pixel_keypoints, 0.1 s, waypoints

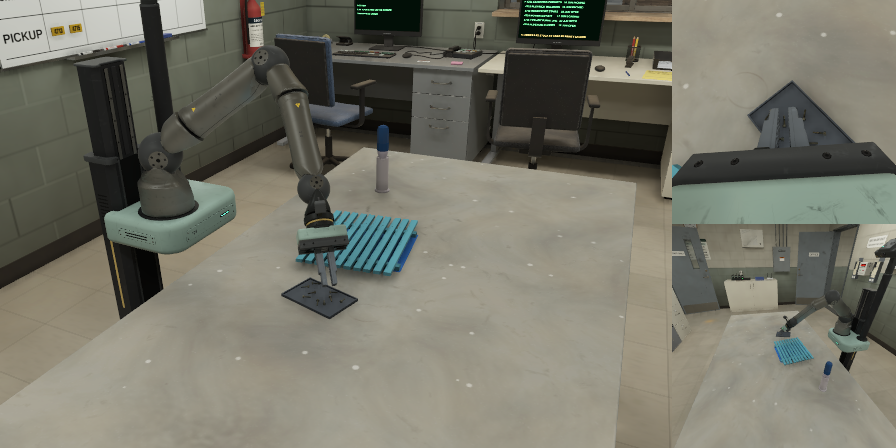R -15 125 1330, 16 93 -32, -98 11 -19, 11. Base. Camera 725, -2 -91 -42

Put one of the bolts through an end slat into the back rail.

R484513503499587503485590503 B500500500
